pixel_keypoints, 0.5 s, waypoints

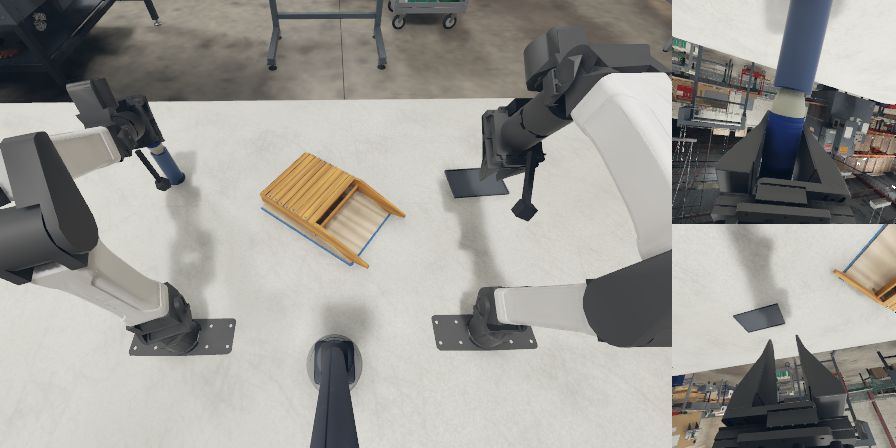R 293 -90 574, -1 13 99, -100 1 -1, 30. L -443 -212 729, -24 -49 84, -96 25 -13, 37. Camera 1392, 0 -55 -84

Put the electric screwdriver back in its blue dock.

R695393500 L300388500295373497336361503
